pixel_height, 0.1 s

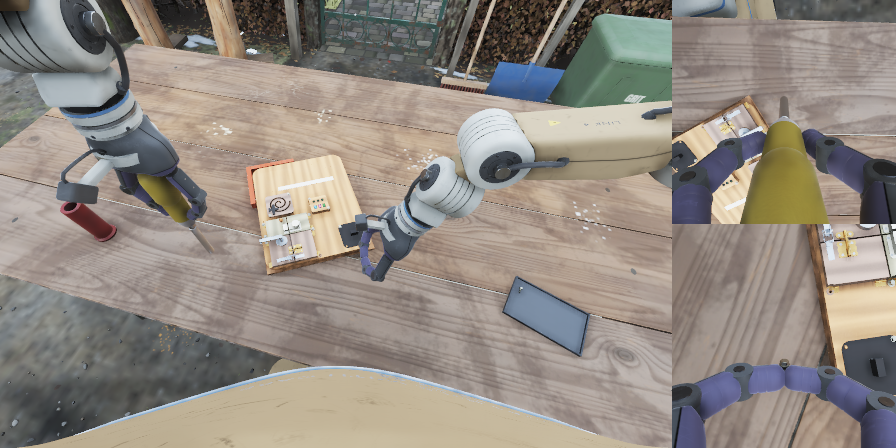R 52 509 242, -44 90 -3, -8 0 100, 0, tips 0 -7 129, 0 7 129. L -227 333 239, -1 100 -2, -98 -1 19, 22, tips 0 20 146, 0 -19 146. Base. Head 0 57. Camera 592, 0 84 54, 100 0 0

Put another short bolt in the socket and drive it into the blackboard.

R350261085500505512500t500503498i500494496 L180210260500500500485t500470485i500543471
